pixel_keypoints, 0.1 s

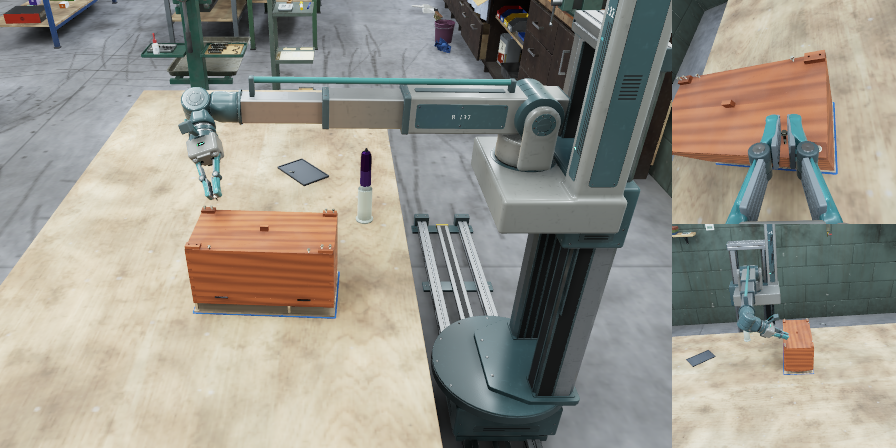R -274 -73 1341, 23 90 -38, -95 29 11, 6. Base. Camera 899, 0 -84 -55

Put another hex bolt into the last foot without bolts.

R347414469365470455356474450
